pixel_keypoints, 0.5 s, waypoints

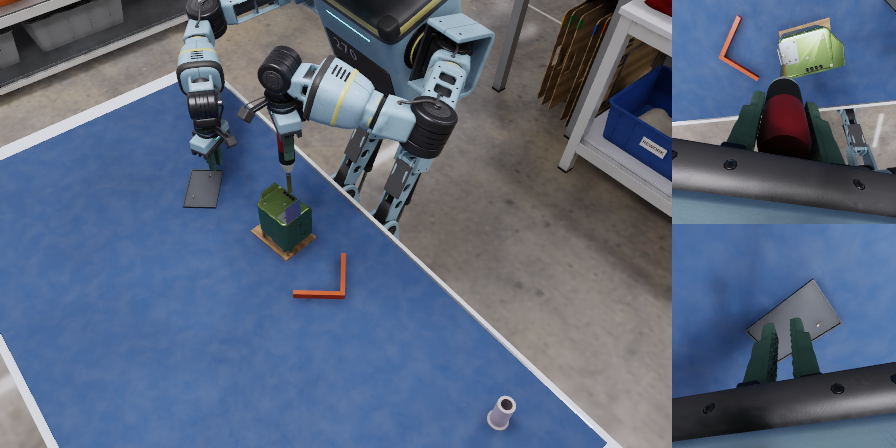R -331 -166 1661, -1 62 78, -45 70 -56, 14. L -110 -168 1338, -1 63 78, -32 -74 59, 37. Base. Camera 1329, 1 -63 -78

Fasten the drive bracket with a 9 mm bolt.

R369366530376407528376420528 L446321499447373497452395502 B500500500
